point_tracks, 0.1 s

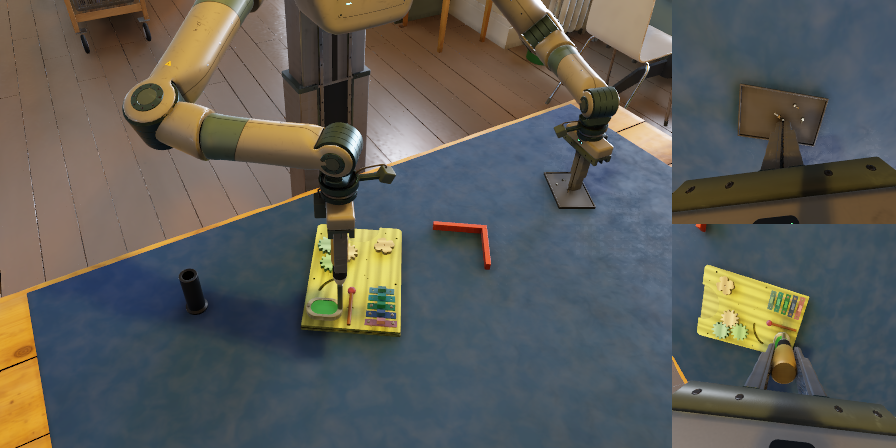R 8 67 1070, 2 72 69, 5 69 -72, 34. L 650 -108 1491, 9 70 71, -31 -66 69, 2. Base. Camera 1736, 0 -72 -69
0: (338.4, 211.9, 0.987)
1: (338.5, 247.3, 1.090)
2: (340.0, 267.7, 1.051)
10: (584.6, 148.0, 1.406)
11: (571.8, 180.8, 1.499)
12: (576.7, 185.7, 1.484)
base: (0.000, 0.000, 0.000)

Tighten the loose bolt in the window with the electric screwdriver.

0: (338.5, 213.6, 0.991)
1: (338.8, 255.0, 1.081)
2: (339.4, 262.7, 1.066)
10: (584.6, 148.1, 1.406)
11: (572.0, 181.1, 1.498)
12: (576.5, 185.5, 1.484)
